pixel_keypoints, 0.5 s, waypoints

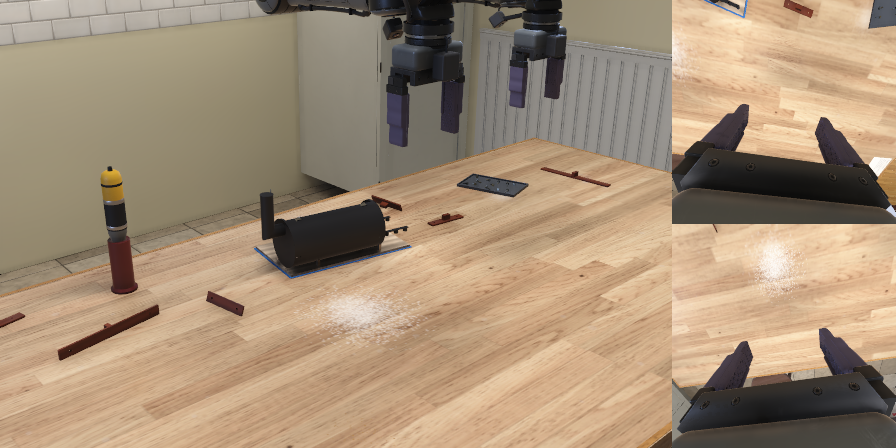R 127 -134 1122, 1 93 38, 77 -25 59, 94. L 368 -236 1452, 1 93 38, 76 -25 59, 94. Base. Camera 647, -1 -93 -38

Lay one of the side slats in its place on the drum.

R589233501558370501613348501 L701210501714301501676315501 B539512500
